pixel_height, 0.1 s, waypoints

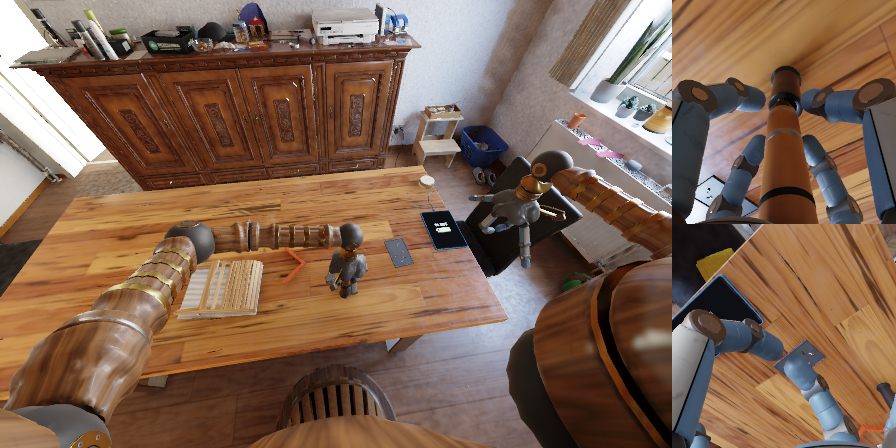R 552 673 491, 1 100 1, -97 1 -23, 9, tips 0 -15 163, 146 0 158, 0 14 163, -146 0 158. L 39 861 392, 0 100 -4, -95 -1 -31, 50, tips 0 35 179, 37 0 179, 0 -35 179, -35 0 178. Base. Camera 990, 0 79 61, 100 0 0

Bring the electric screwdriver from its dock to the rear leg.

R493230318500500500501t500500500i500500500m500500500r500500500 L346280129500500501501t500501500i498500500m501501500r499500500 B500500500
